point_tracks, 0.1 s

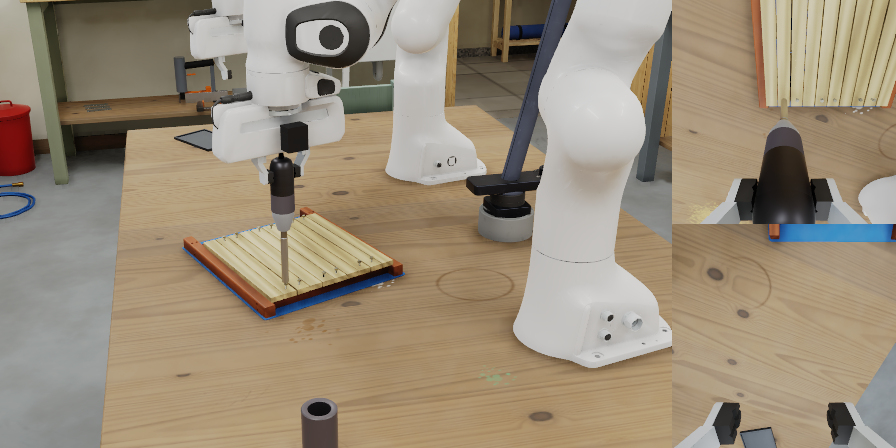R -186 -309 1637, 10 96 28, -84 23 -50, 60. L -80 -76 1192, 1 92 40, 84 -22 50, 36. Camera 625, -2 -92 -40
0: (234.5, 8.1, 1.604)
1: (259.9, 66.8, 1.657)
2: (224.3, 72.2, 1.617)
10: (277.5, 90.3, 1.144)
11: (297.1, 167.2, 1.206)
12: (263.7, 174.5, 1.178)

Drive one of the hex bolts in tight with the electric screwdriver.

10: (277.6, 92.1, 1.146)
11: (286.6, 171.2, 1.198)
12: (274.6, 173.8, 1.188)
